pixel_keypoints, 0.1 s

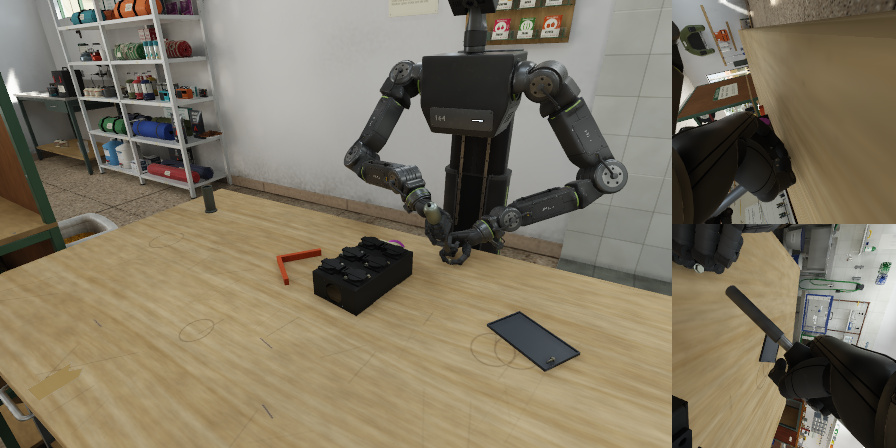R 240 54 959, -21 90 -38, 94 8 -32, 0, tips 30 53 86, 17 30 58, 5 26 62, -7 23 59, -18 23 58. L 312 111 1091, -47 79 -39, 82 21 -54, 0, tips 14 -34 90, 16 -45 91, 5 -37 56, -8 -35 50, -18 -34 45. Base. Camera 577, -5 -91 -42

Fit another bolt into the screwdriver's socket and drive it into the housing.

R605472512595535514604536514t499502499i500507488m500513487r498514486l499511479 L626507500t500499500i500502499m500500500r500500500l500500500 B500500500
